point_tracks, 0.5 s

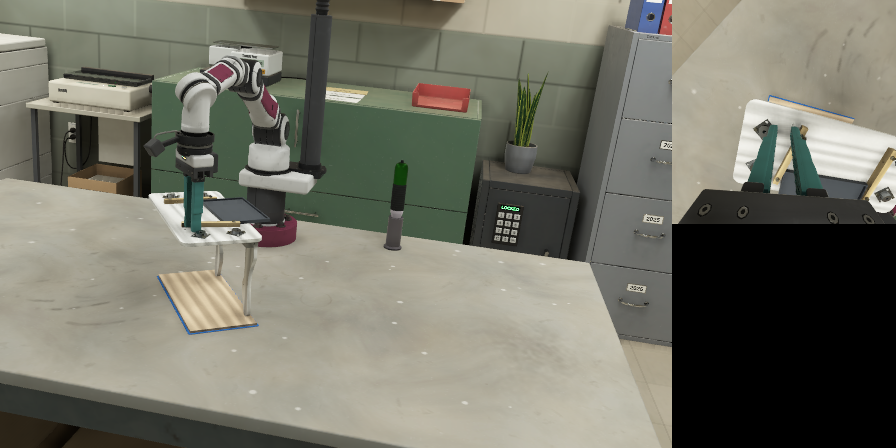R -269 -2 1379, -9 94 32, -57 -31 76, 19. Camera 669, 9 -94 -32
0: (193.3, 159.9, 1.340)
1: (196.1, 225.2, 1.365)
2: (187.3, 218.8, 1.394)

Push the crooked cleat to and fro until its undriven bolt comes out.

0: (193.1, 160.4, 1.341)
1: (196.6, 226.5, 1.362)
2: (185.4, 218.4, 1.397)
